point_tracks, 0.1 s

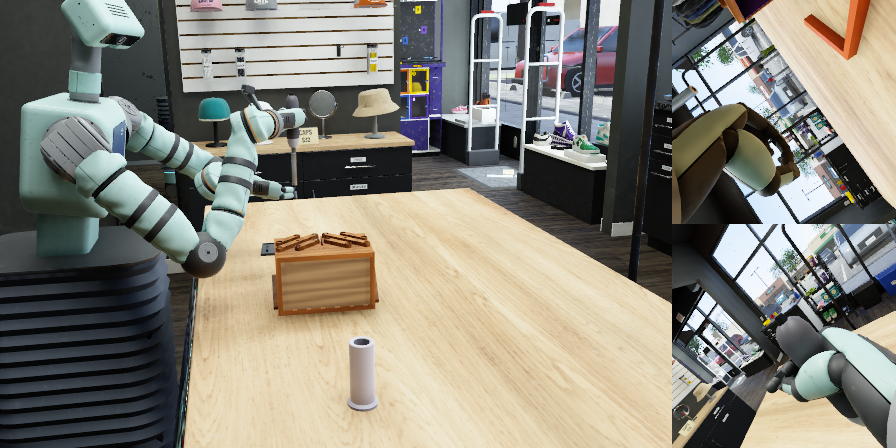R -107 -260 1539, -12 -23 97, 99 -5 11, 0, tips 11 46 98, 17 27 97, 5 35 64. L -117 -78 1659, 55 1 84, -83 -11 55, 0, tips 15 -34 90, 16 -44 92, 6 -37 59. Base. Camera 543, -3 -96 -27
0: (292.6, 116.7, 1.423)
1: (285.6, 113.1, 1.538)
2: (294.1, 112.8, 1.540)
3: (0.011, 0.046, 0.098)
4: (0.017, 0.027, 0.097)
5: (0.005, 0.035, 0.064)
10: (258.5, 190.2, 1.559)
11: (285.8, 192.2, 1.665)
12: (292.1, 192.8, 1.654)
13: (0.015, -0.034, 0.090)
14: (0.016, -0.044, 0.092)
15: (0.006, -0.037, 0.059)
base: (0.000, 0.000, 0.000)

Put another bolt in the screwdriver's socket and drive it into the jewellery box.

0: (292.1, 114.5, 1.468)
1: (278.8, 111.4, 1.578)
2: (287.0, 111.1, 1.583)
3: (0.021, 0.059, 0.091)
4: (0.019, 0.018, 0.090)
5: (0.005, 0.035, 0.061)
10: (257.0, 193.3, 1.557)
11: (285.4, 192.1, 1.661)
12: (291.5, 192.9, 1.650)
13: (0.015, -0.035, 0.090)
14: (0.016, -0.043, 0.091)
